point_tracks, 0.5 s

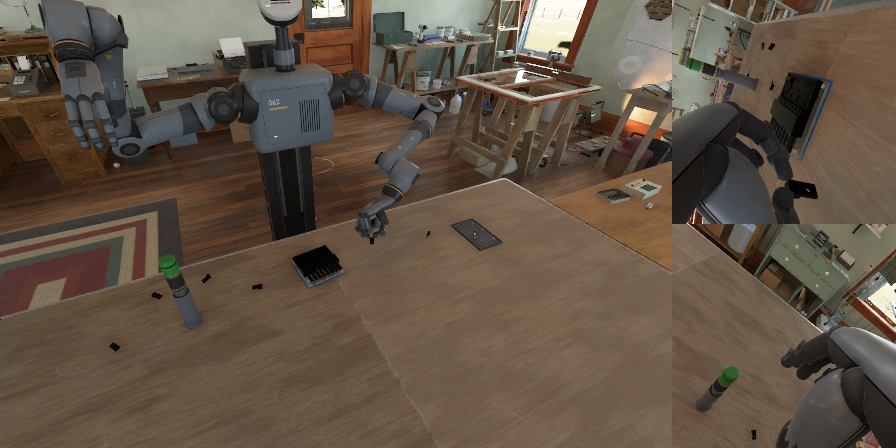R -478 -196 694, 1 80 60, 38 56 -74, 96, tips 17 -13 122, 29 106 123, 6 107 125, -18 107 121. L 109 44 1010, 3 99 15, 97 -6 22, 0, tips 17 -34 107, 25 -56 110, 6 -45 63, -14 -43 56. Base. Camera 722, -2 -80 -60
0: (81.5, 68.9, 0.622)
1: (112.0, 121.2, 0.737)
2: (104.9, 140.3, 0.652)
3: (0.017, -0.013, 0.122)
4: (0.029, 0.106, 0.123)
5: (0.006, 0.107, 0.125)
6: (-0.018, 0.107, 0.121)
10: (370.0, 198.4, 0.992)
11: (373.5, 237.2, 1.012)
12: (367.3, 237.7, 1.008)
13: (0.017, -0.034, 0.107)
14: (0.025, -0.056, 0.110)
15: (0.006, -0.045, 0.063)
16: (-0.014, -0.043, 0.056)
base: (0.000, 0.000, 0.000)

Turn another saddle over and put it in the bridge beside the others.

0: (81.4, 68.9, 0.622)
1: (111.9, 121.3, 0.737)
2: (104.8, 140.4, 0.652)
4: (0.029, 0.106, 0.124)
10: (363.7, 209.2, 1.020)
11: (368.2, 247.7, 0.997)
12: (361.7, 247.6, 0.993)
13: (0.018, -0.039, 0.105)
14: (0.024, -0.050, 0.106)
16: (-0.013, -0.043, 0.056)
